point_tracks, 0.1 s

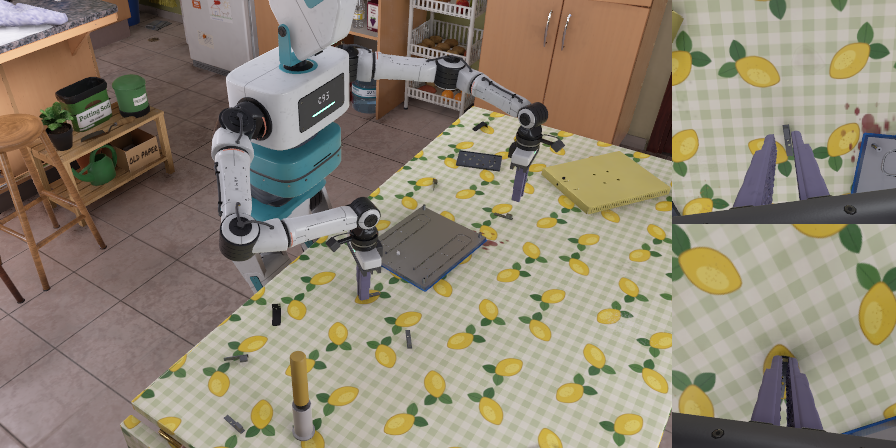R 71 179 1633, 2 79 61, -29 -58 76, 7. L 534 -87 1846, 2 79 61, -49 54 -68, 20. Base. Camera 1153, -2 -79 -61
0: (362.7, 256.9, 1.560)
1: (363.9, 295.4, 1.623)
2: (360.5, 288.6, 1.643)
10: (523.6, 158.6, 1.773)
11: (514.8, 197.0, 1.833)
12: (518.9, 190.0, 1.860)
base: (0.000, 0.000, 0.000)

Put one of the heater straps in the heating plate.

0: (362.6, 255.7, 1.558)
1: (363.5, 293.4, 1.623)
2: (360.9, 288.3, 1.638)
10: (522.9, 159.4, 1.775)
11: (514.2, 197.7, 1.835)
12: (518.2, 190.8, 1.862)
